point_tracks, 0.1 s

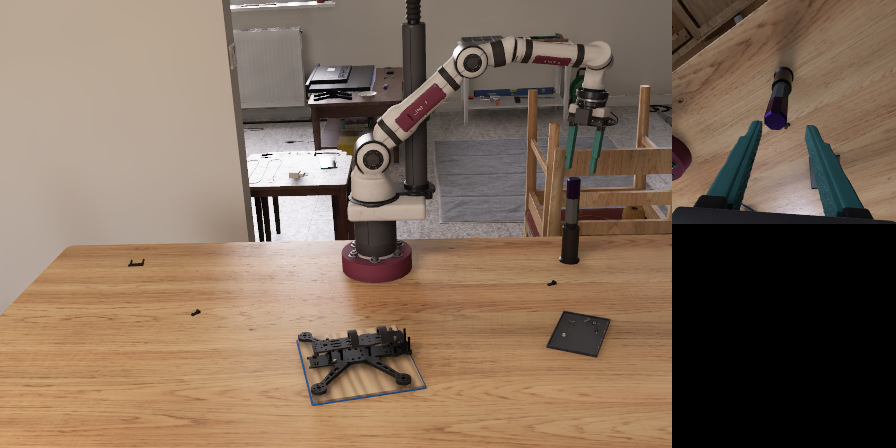R 560 -134 1769, -6 95 29, 76 24 -60, 46. Camera 830, -6 -92 -38
0: (588.1, 112.5, 1.733)
1: (566.1, 162.0, 1.789)
2: (593.5, 167.5, 1.749)

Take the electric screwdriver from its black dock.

0: (585.3, 113.6, 1.755)
1: (564.4, 163.2, 1.806)
2: (591.8, 167.9, 1.767)
